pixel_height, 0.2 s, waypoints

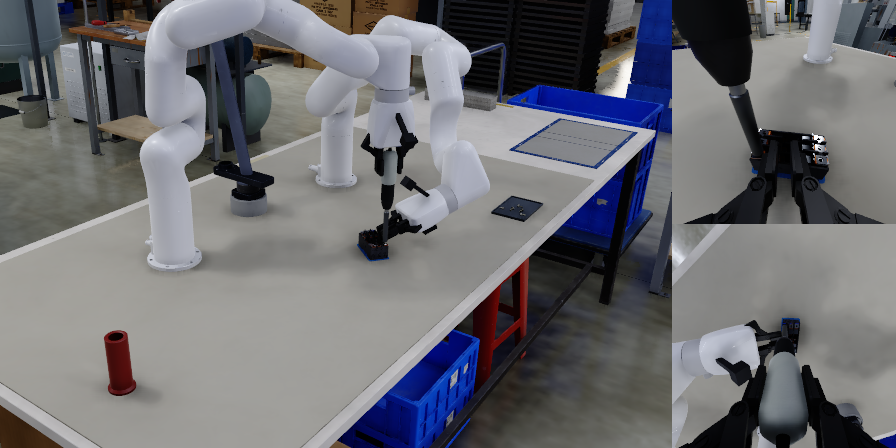R 131 548 1544, 1 100 1, -94 1 -34, 36. L 143 732 1583, -86 34 -39, -42 0 91, 13. Camera 788, 1 41 91, 100 -2 0

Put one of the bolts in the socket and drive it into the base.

R387165233500500501464 L388229056
